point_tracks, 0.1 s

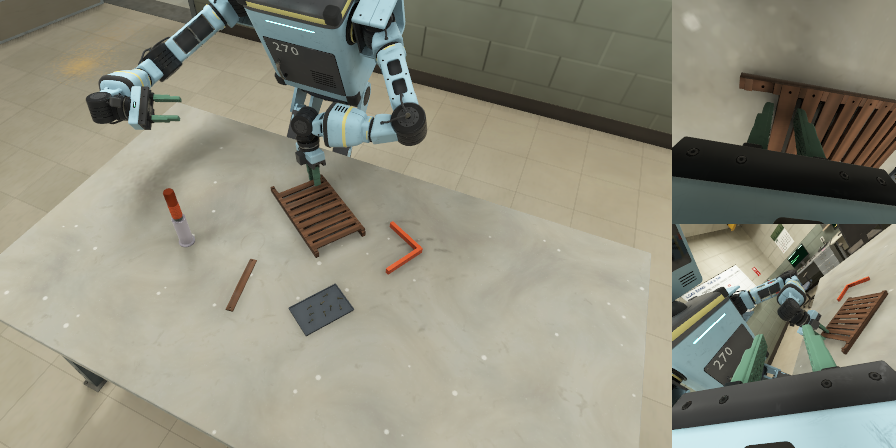R -452 -325 1340, 100 1 0, -1 98 -17, 46. L -69 -145 1544, 11 77 63, 48 52 -71, 27. Base. Camera 1118, 0 -65 -76
0: (132.3, 107.2, 1.341)
1: (175.6, 96.8, 1.346)
2: (173.9, 118.8, 1.335)
10: (308.5, 146.2, 1.468)
11: (317.0, 181.6, 1.528)
12: (310.5, 175.1, 1.561)
base: (0.000, 0.000, 0.000)

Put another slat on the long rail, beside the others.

10: (308.4, 146.0, 1.468)
11: (317.6, 182.0, 1.524)
12: (309.9, 174.4, 1.563)
